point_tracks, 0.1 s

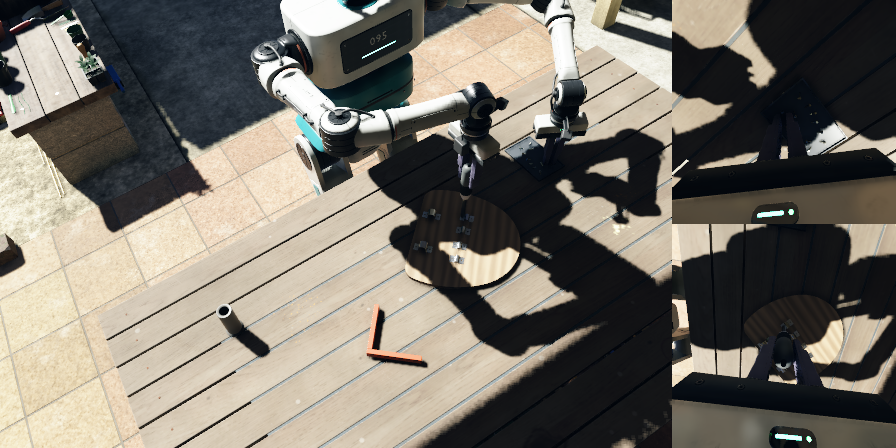R 333 -116 1390, 11 57 81, 51 67 -54, 31. L 619 -188 1604, 12 54 83, -99 6 11, 10. Base. Camera 1287, -12 -57 -81
0: (471.7, 144.2, 1.293)
1: (461.1, 170.5, 1.404)
2: (474.2, 183.4, 1.376)
10: (557.5, 130.0, 1.504)
11: (543.4, 158.6, 1.605)
12: (554.0, 157.9, 1.602)
base: (0.000, 0.000, 0.000)

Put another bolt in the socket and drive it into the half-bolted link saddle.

0: (470.8, 143.8, 1.295)
1: (461.6, 171.3, 1.404)
2: (472.2, 181.7, 1.381)
10: (557.5, 130.2, 1.505)
11: (542.8, 158.9, 1.606)
12: (554.5, 158.1, 1.603)
